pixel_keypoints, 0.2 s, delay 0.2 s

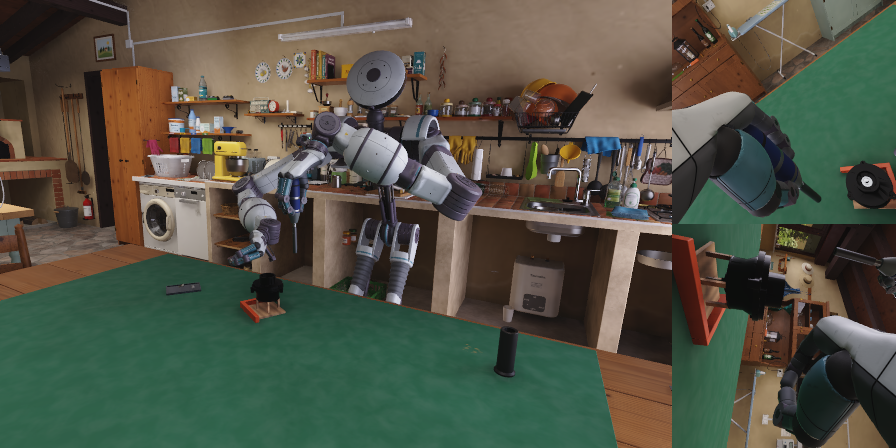R -346 128 1267, -74 42 -53, 54 -10 -84, 0, tips 25 49 133, 28 67 135, 9 56 79. L -122 -48 1122, -4 97 23, 56 -17 81, 27, tips 21 -33 153, 33 -80 154, 9 -81 154. Base. Camera 531, 2 -98 -21

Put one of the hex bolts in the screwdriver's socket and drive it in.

R428530504399552488403553491t501505498i501495498m500500501 L430404537433463531426465542t502472491i498513496m499513495 B500500500
